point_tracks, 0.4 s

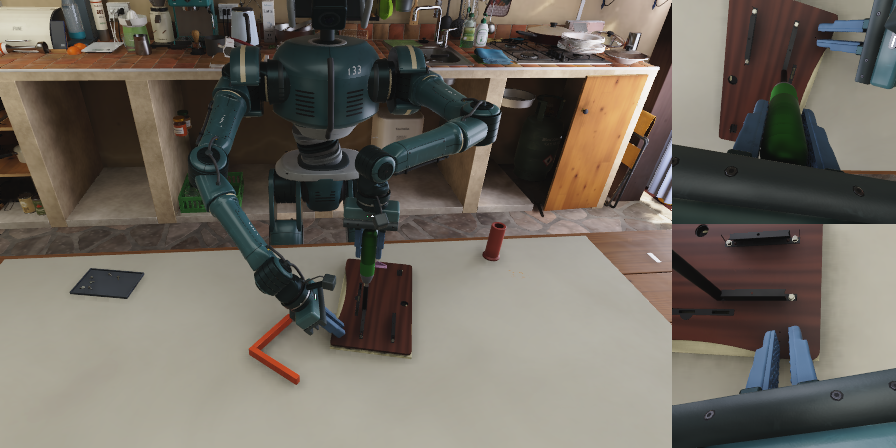R 5 233 1013, 63 61 48, 10 55 -83, 12. L 71 60 984, -2 84 55, -99 -8 8, 33. Base. Camera 1543, 2 -83 -55
0: (301.5, 298.7, 0.955)
1: (336.4, 322.1, 1.026)
2: (337.8, 332.7, 1.000)
10: (371.2, 203.0, 0.919)
11: (355.5, 249.6, 0.986)
12: (379.8, 251.7, 0.982)
base: (0.000, 0.000, 0.000)

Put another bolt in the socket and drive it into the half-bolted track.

0: (301.4, 298.8, 0.955)
1: (336.3, 322.3, 1.025)
2: (337.7, 332.8, 0.999)
10: (370.9, 204.7, 0.920)
11: (362.8, 251.7, 0.987)
12: (372.1, 252.5, 0.985)
